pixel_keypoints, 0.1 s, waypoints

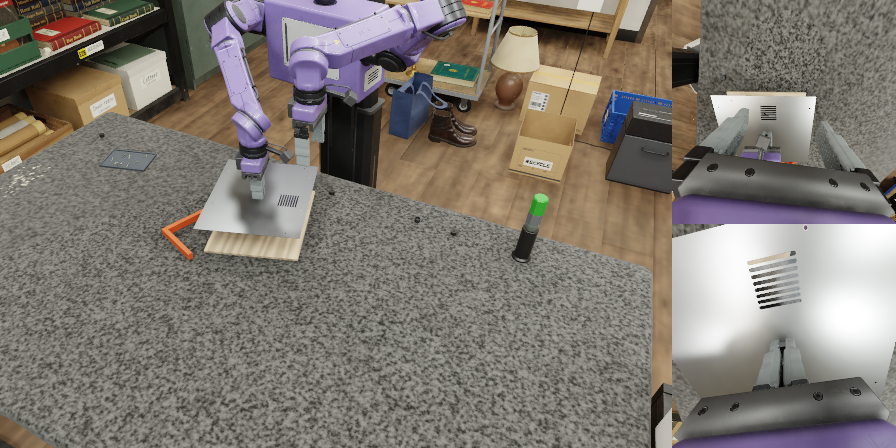R -203 -82 1347, -2 76 65, -12 64 -76, 8. L -58 -173 1173, -1 76 65, -29 62 -73, 94. Base. Camera 919, 1 -76 -65

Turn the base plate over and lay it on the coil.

R418398505423452502422459507 L473314500466406500482367500 B500500500
